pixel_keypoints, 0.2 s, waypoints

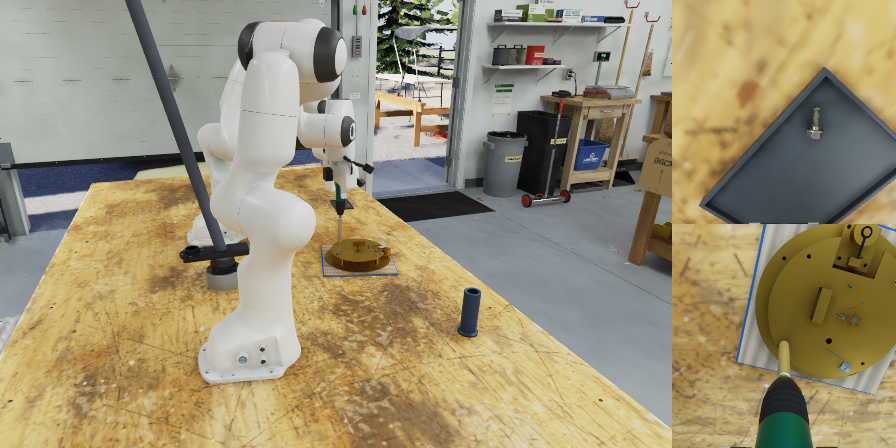R 15 -100 1465, 2 93 37, 31 35 -88, 30. L 27 -127 1979, -1 93 37, -58 30 -76, 3. Camera 654, 0 -93 -37

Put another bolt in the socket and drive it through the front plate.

R503396500502451492504454509 L506413500505455503506454498
